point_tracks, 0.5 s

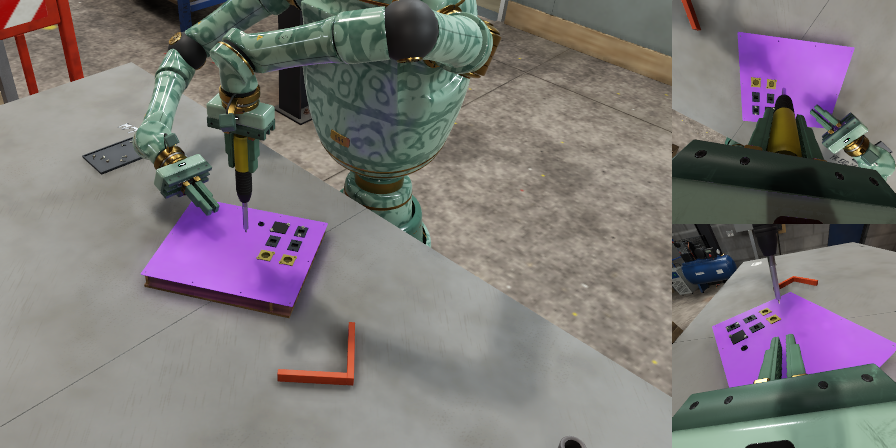R -260 -35 1438, 65 69 -30, -68 37 -63, 8. L -171 -113 1277, -4 78 63, -93 -26 25, 30. Base. Camera 972, 4 -78 -63
0: (175.3, 167.1, 1.474)
1: (214.5, 203.7, 1.447)
2: (203.7, 208.4, 1.429)
10: (239.3, 103.3, 1.202)
11: (229.9, 158.0, 1.283)
12: (254.3, 164.4, 1.271)
base: (0.000, 0.000, 0.000)

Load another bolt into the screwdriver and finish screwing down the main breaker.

0: (150.1, 135.1, 1.511)
1: (183.5, 180.4, 1.521)
2: (174.2, 183.9, 1.498)
10: (276.3, 98.8, 1.225)
11: (267.9, 153.4, 1.306)
12: (287.4, 158.2, 1.295)
